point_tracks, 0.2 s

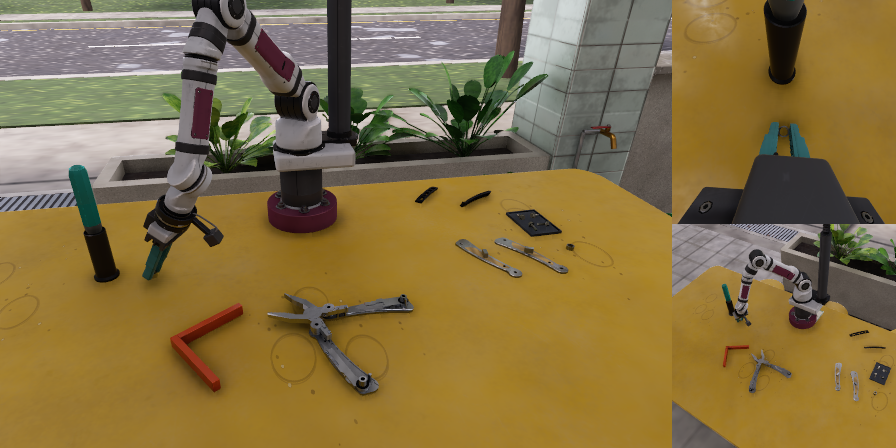R -358 89 925, -47 70 54, 29 -46 84, 15. Camera 548, 0 -88 -48
0: (168.6, 226.0, 0.860)
1: (146.1, 273.6, 0.910)
2: (157.1, 263.9, 0.940)

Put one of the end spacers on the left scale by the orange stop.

0: (167.7, 216.9, 0.838)
1: (151.1, 268.3, 0.892)
2: (160.2, 260.0, 0.916)
